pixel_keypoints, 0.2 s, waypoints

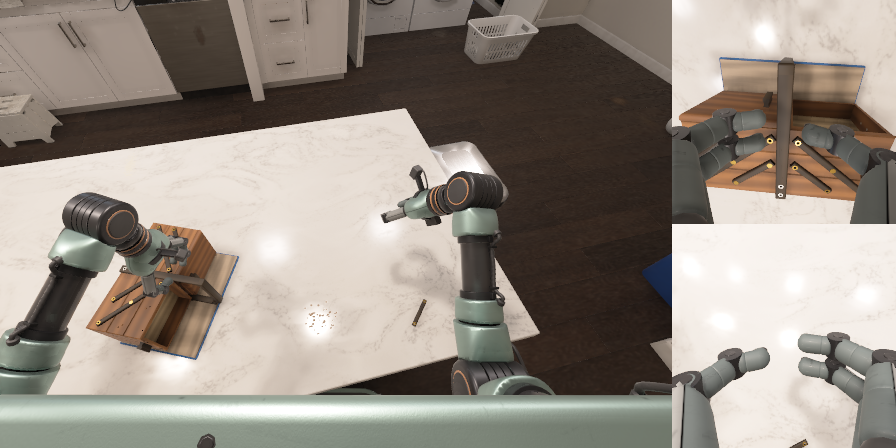R 144 -29 720, -39 10 91, 85 -35 40, 23, tips 0 -21 129, 12 19 131, -12 20 131. L -359 109 656, 1 50 86, -18 85 -49, 29, tips 0 24 129, 12 -23 130, -12 -23 130. Base. Head 0 56. Camera 785, 0 -56 -83

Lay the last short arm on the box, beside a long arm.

R595494501559510506573506502t500500500i500500500m500500500 L309537501334589498346554503t500500500i500501500m500500500 B500500500 E500500
